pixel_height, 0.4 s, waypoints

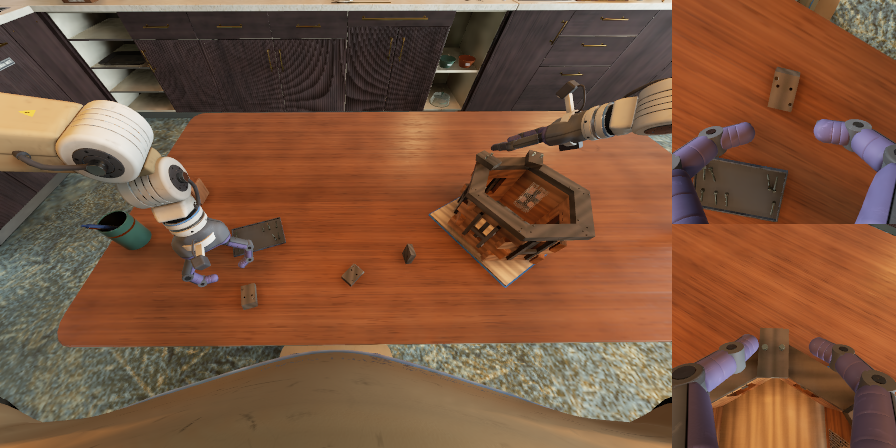R 424 344 484, -35 70 62, 86 -1 50, 43, tips 0 -30 146, 0 29 147. L -232 465 190, 14 97 -20, -86 2 -52, 44, tips 0 31 130, 0 -30 131. Base. Head 0 55. Camera 572, 0 82 57, 100 0 0

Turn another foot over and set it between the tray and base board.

R505142228500500500501t500500500i500500500 L249295039498530502505t500502501i500497501 B500500500 E500500
